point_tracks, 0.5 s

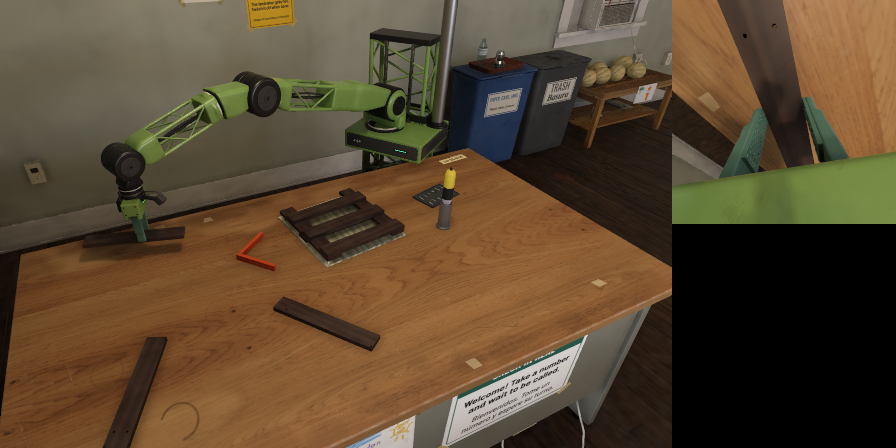R -574 32 1405, 0 83 56, 17 55 -82, 47. Base. Camera 876, -1 -83 -56
0: (133.1, 199.4, 1.338)
1: (144.8, 227.5, 1.432)
2: (141.0, 240.2, 1.378)
base: (0.000, 0.000, 0.000)

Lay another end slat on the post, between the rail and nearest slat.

0: (130.3, 189.2, 1.320)
1: (142.0, 219.3, 1.410)
2: (138.6, 230.0, 1.364)
